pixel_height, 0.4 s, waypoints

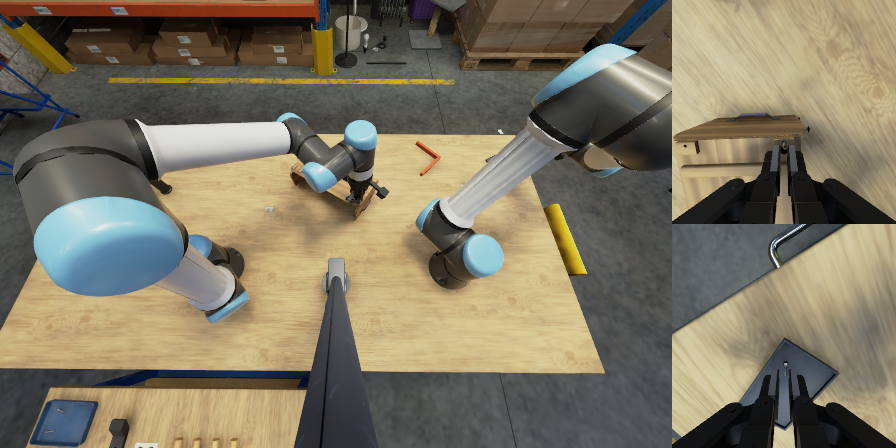R 774 785 604, -3 100 3, -49 1 -87, 9. L 80 683 377, 8 100 -4, -58 2 -81, 6. Camera 839, 0 93 38, 100 0 0

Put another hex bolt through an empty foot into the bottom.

R517161054500500500501 L358197153499500501494
